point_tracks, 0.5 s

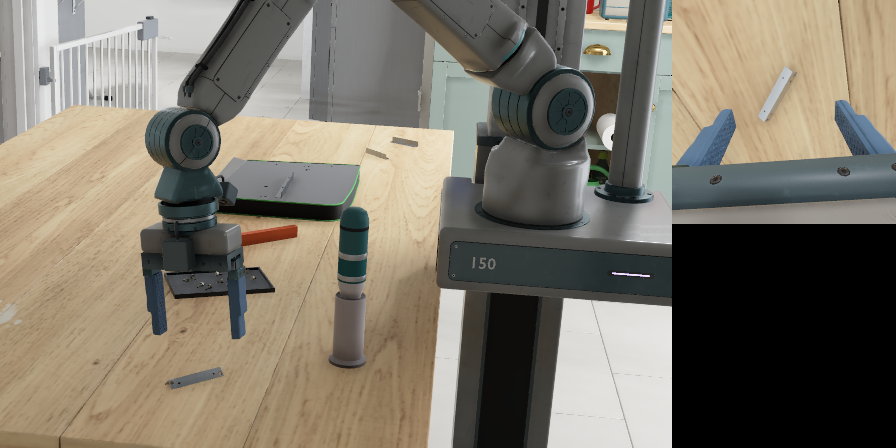R -164 121 1333, 5 98 21, 95 2 -32, 92. Base. Camera 581, 4 -96 -29
0: (189.1, 226.0, 1.308)
1: (155.3, 322.4, 1.351)
2: (240.5, 326.6, 1.315)
base: (0.000, 0.000, 0.000)

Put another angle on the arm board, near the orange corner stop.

0: (179.3, 226.0, 1.318)
1: (147.0, 331.3, 1.332)
2: (240.3, 319.2, 1.333)
